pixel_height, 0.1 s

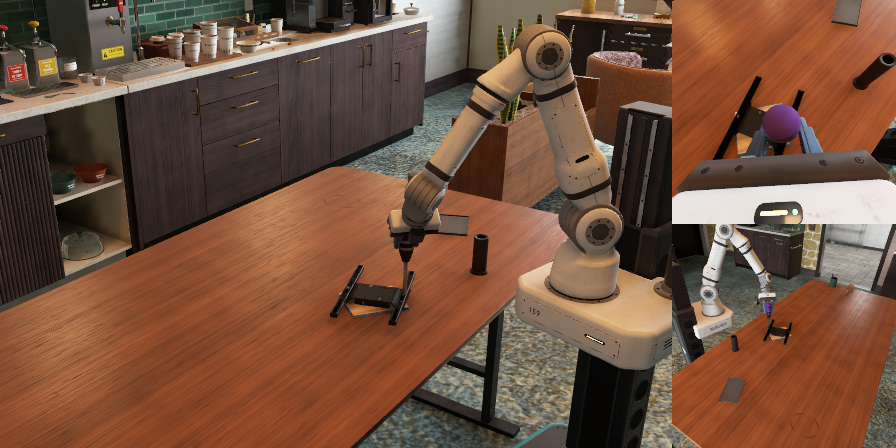R 166 757 1690, -10 79 61, 99 -1 17, 37. Base. Camera 930, 0 39 92, 100 0 0

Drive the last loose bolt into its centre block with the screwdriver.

R405241171498500501463 B500500500
